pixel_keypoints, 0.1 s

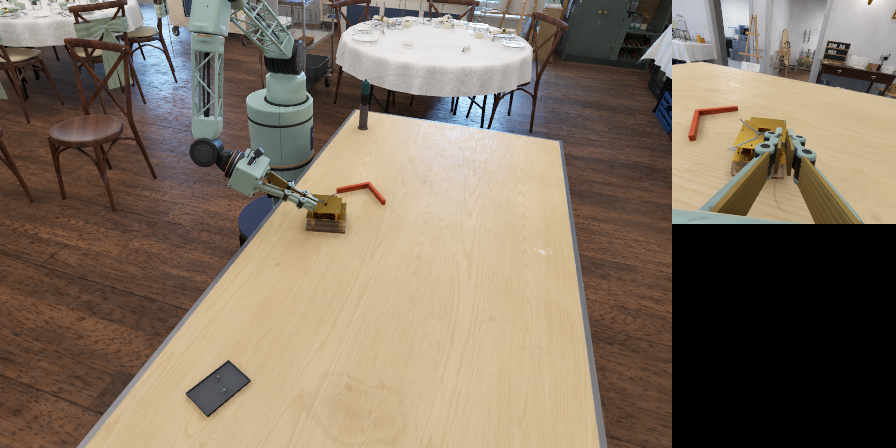R -82 -65 1375, 88 45 16, -15 58 -80, 6. Base. Camera 867, 2 -80 -59

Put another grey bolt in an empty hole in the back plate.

R436443503472466498472469503 B500500500
